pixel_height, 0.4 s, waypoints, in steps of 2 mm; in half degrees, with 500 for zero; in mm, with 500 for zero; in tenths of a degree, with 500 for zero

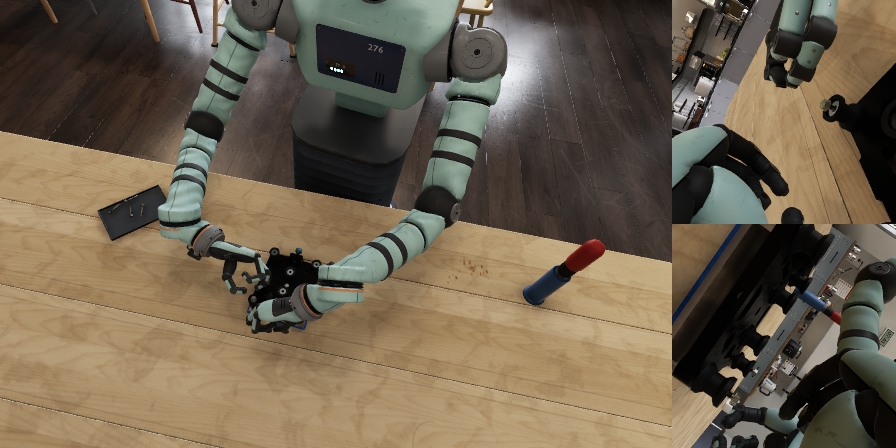R -111 702 290, 32 25 -92, 95 -4 32, 6, tips 14 26 90, 15 52 91, 5 37 62. L -75 737 228, -17 95 -26, 98 18 2, 5, tips 14 -27 90, 15 -53 91, 5 -36 62. Base. Camera 1554, 6 84 54, 100 -7 0

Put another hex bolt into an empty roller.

R246288425505512502494t502514494i502487493m500500497 L268331408500500500501t500500500i500500500m499500500 B500500500
